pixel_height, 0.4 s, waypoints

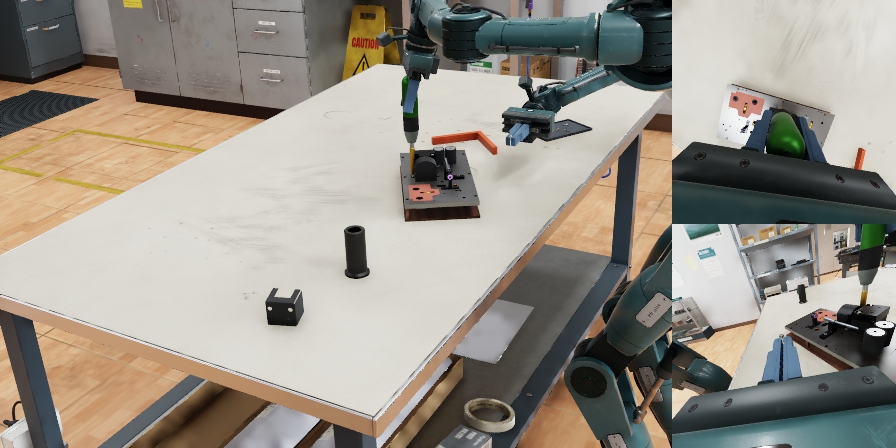R 347 670 1827, -53 12 -84, -84 0 54, 2. L 116 566 1809, -25 97 -1, -3 0 100, 34. Base. Camera 776, -3 42 91, 100 7 0

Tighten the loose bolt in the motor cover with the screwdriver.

R511139106500500500498 L407104209500500500466 B500500500
